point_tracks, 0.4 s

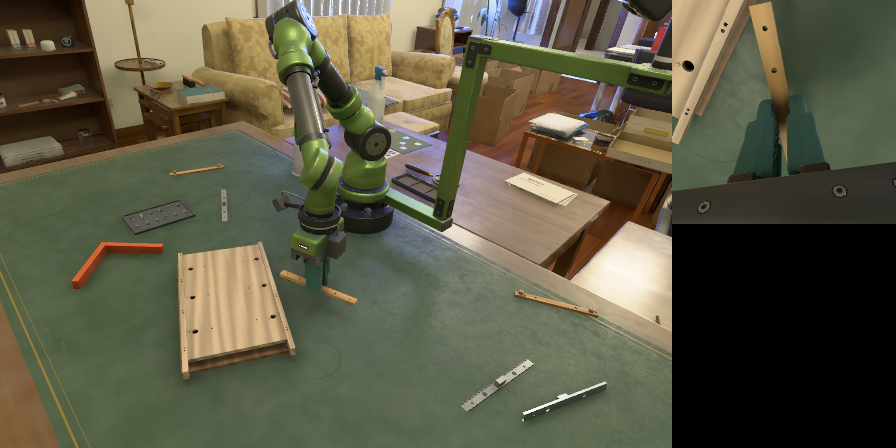R -34 106 768, -5 85 53, 48 -44 76, 12. Camera 1331, 5 -85 -53
0: (317.9, 225.4, 0.705)
1: (311.3, 286.4, 0.756)
2: (320.4, 276.7, 0.780)

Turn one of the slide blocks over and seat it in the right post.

0: (268.6, 222.6, 0.651)
1: (269.4, 286.8, 0.706)
2: (271.9, 278.9, 0.724)
